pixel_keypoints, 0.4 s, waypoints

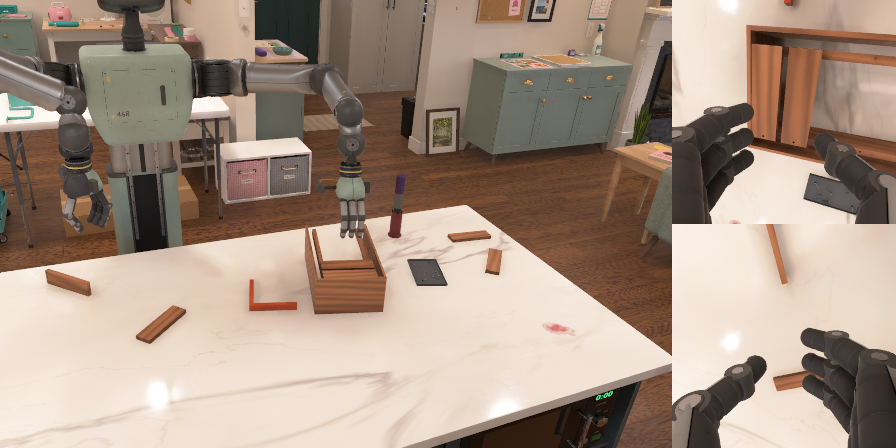R -637 -3 1495, -5 89 45, 54 -35 76, 29, tips 0 -24 145, 23 23 147, 0 23 146, -23 23 146. L 36 12 1600, -2 97 24, -15 -24 96, 51, tips 0 35 145, 23 -34 146, 0 -34 147, -23 -34 147. Base. Camera 1729, 5 -89 -46

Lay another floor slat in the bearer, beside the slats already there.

R243444512246516508254501516t500500500i500500500m500501500r500501500 L513441500510499502514511497t500500500i500500500m500500500r500499500 B500500500
